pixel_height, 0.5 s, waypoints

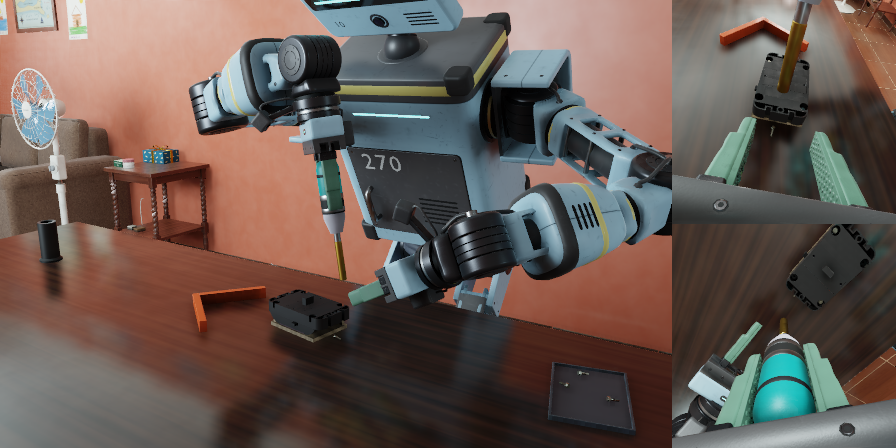R -7 192 895, 15 98 -13, -18 15 97, 35. L 50 320 853, -62 51 60, 69 0 72, 50. Base. Camera 414, 0 25 97, 100 1 0

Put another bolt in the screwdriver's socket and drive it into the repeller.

R310224187515500515465 L351301069500500500542
